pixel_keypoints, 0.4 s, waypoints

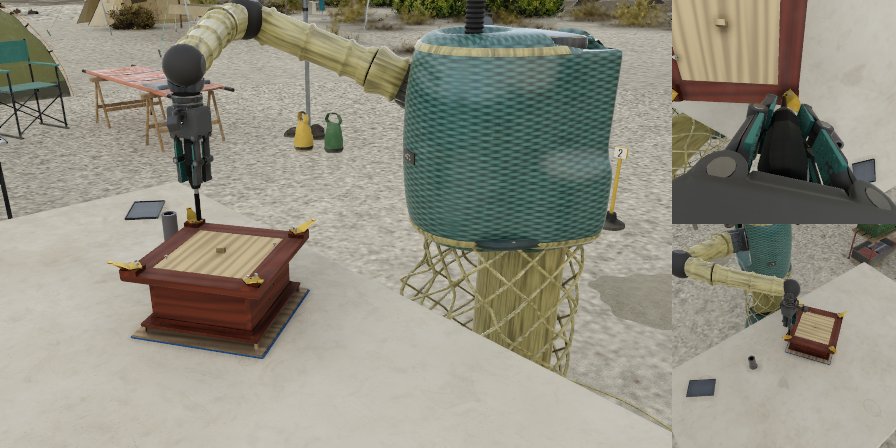R -309 -111 1356, 1 93 37, -87 -18 46, 29. Base. Camera 661, -1 -93 -37

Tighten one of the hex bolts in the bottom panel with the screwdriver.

R353329495361411499354410489 B500500500
